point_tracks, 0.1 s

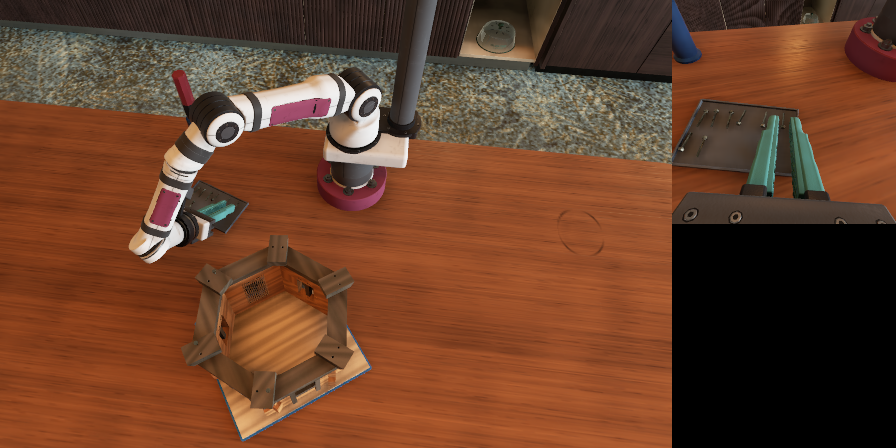R -255 -39 1078, 37 -31 87, 89 39 -24, 12. Camera 936, 0 -53 -85
0: (191.4, 222.2, 0.973)
1: (218.9, 203.5, 1.082)
2: (230.4, 208.7, 1.074)

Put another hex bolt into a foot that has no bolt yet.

0: (194.4, 220.4, 0.984)
1: (221.7, 202.2, 1.093)
2: (233.1, 207.5, 1.085)
